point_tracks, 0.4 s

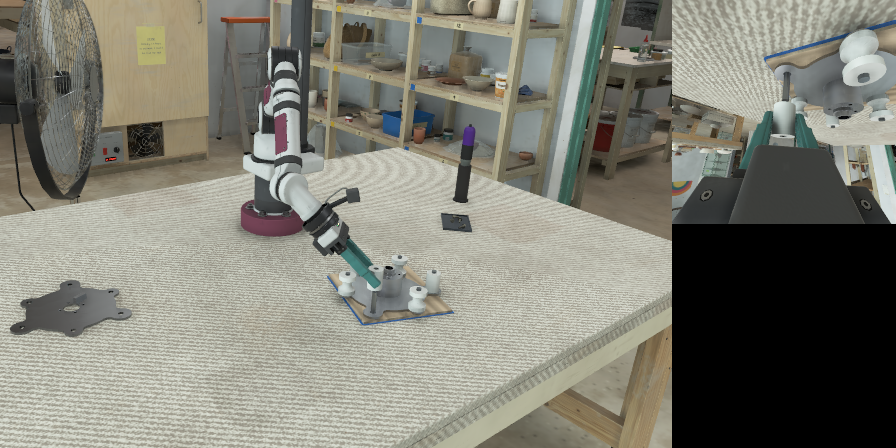R 75 104 1280, 67 71 21, 11 -37 92, 29. Camera 1419, 6 -93 -37
0: (332.0, 232.6, 1.256)
1: (372.7, 281.6, 1.258)
2: (374.0, 270.5, 1.303)

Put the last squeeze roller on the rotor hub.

0: (331.9, 234.2, 1.256)
1: (372.8, 281.9, 1.263)
2: (373.6, 272.9, 1.299)
